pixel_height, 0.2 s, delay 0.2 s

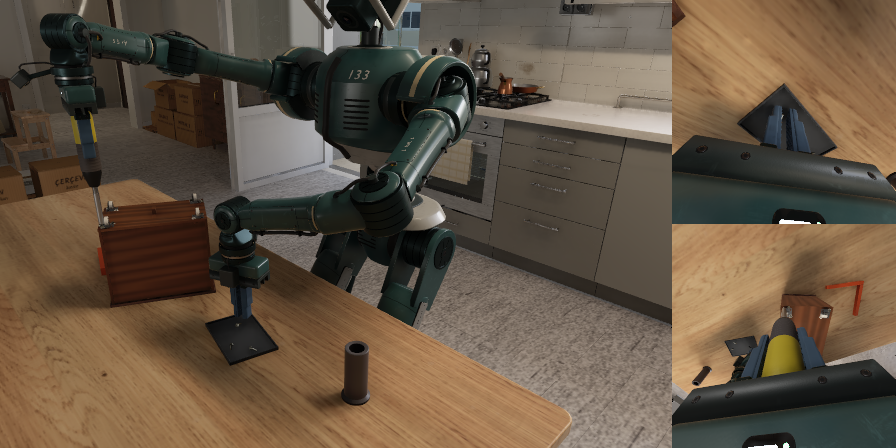R -474 231 939, 0 100 0, -54 0 84, 37. L -187 548 876, 1 100 0, 92 -1 -38, 9. Base. Camera 577, 0 38 93, 100 -1 0

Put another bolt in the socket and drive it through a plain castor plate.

R086147348500500500464 L241312027500510500501 B500500500
